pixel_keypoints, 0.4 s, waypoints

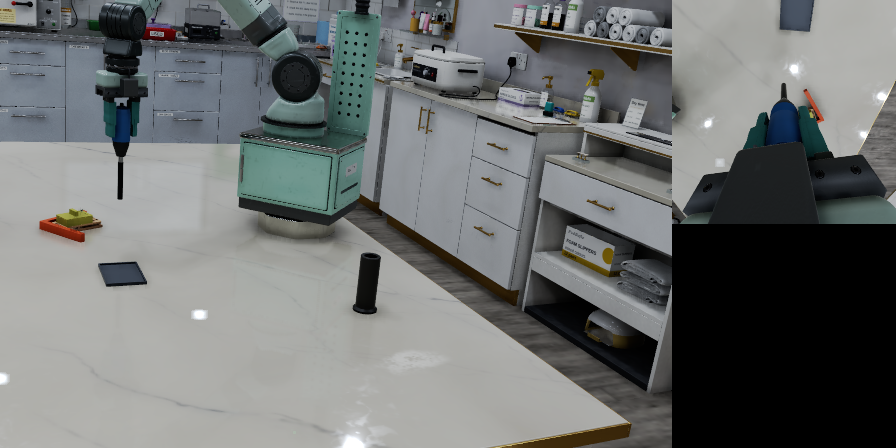R -453 -197 1666, -9 95 29, -78 11 -61, 37. Camera 598, 10 -95 -29

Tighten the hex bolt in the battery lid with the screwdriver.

R252279565262359562241359566
